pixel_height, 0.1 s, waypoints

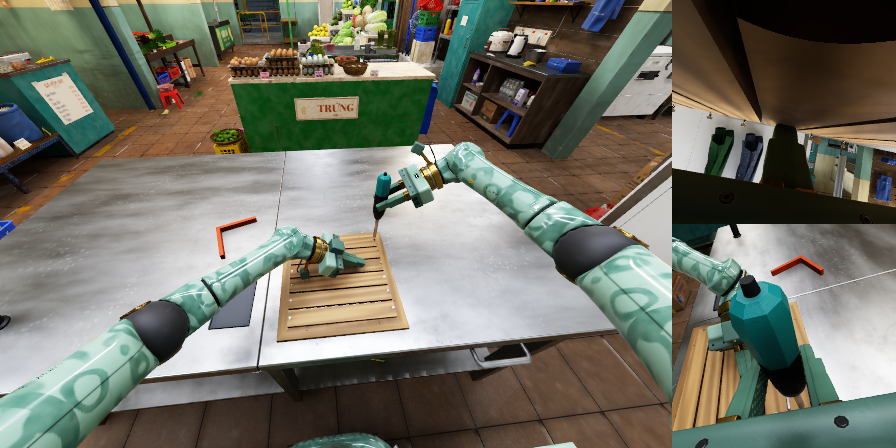R 116 377 461, -86 51 -5, -6 0 100, 32. L 67 523 369, 87 49 8, -9 0 100, 0. Base. Head -6 45. Camera 561, 0 71 71, 100 0 0

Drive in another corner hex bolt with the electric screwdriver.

R379201181499499500490 L358262037501499501500 B500500500 E502500
